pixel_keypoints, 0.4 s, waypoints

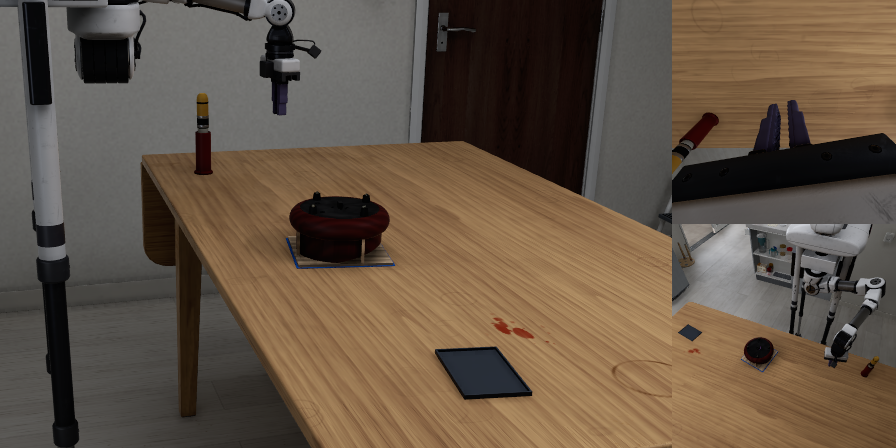R -132 -268 2188, -2 96 29, 52 26 -81, 11. Base. Camera 1347, 3 -96 -29

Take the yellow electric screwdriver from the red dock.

R438248504434322507442327501 B500500500
